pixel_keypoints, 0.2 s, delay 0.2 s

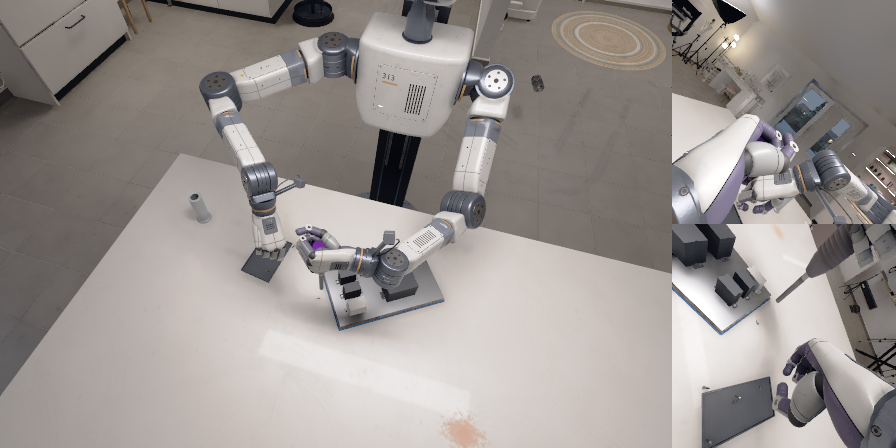R -173 67 1034, -23 45 86, 38 86 -35, 4, tips 18 33 106, 18 61 108, 6 43 74, -10 40 66, -21 39 59. L -82 13 851, -68 -63 37, 71 -44 56, 0, tips 37 -65 102, 20 -36 71, 6 -34 71, -9 -29 69, -21 -28 69. Base. Camera 1784, 2 -56 -83

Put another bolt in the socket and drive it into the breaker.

R454529513450554510452562511t500500501i500501500m500500500r500500500l500500500 L532539505497484505491490504t497496498i501493484m500492484r499487479l499487475 B500500500
